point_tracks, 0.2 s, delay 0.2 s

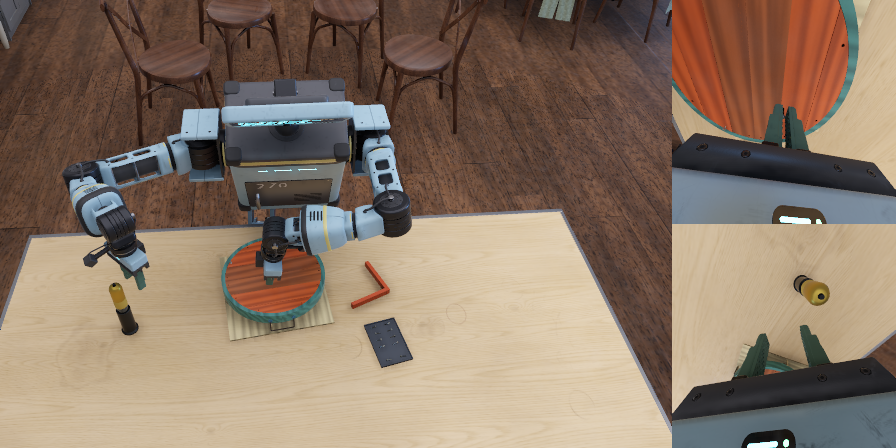R -524 144 1588, -3 69 72, -77 -47 43, 44. L -190 157 1747, -16 63 76, 10 78 -62, 6. Base. Camera 1495, 3 -70 -71
0: (123.4, 247.6, 1.502)
1: (141.5, 284.7, 1.574)
2: (126.0, 272.0, 1.602)
10: (271.9, 253.0, 1.655)
11: (268.6, 281.6, 1.738)
12: (268.4, 274.1, 1.755)
base: (0.000, 0.000, 0.000)

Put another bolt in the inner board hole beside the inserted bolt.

0: (123.4, 247.7, 1.502)
1: (141.5, 284.7, 1.574)
2: (126.0, 272.0, 1.602)
10: (252.7, 243.7, 1.692)
11: (241.0, 272.3, 1.765)
12: (241.5, 267.0, 1.779)
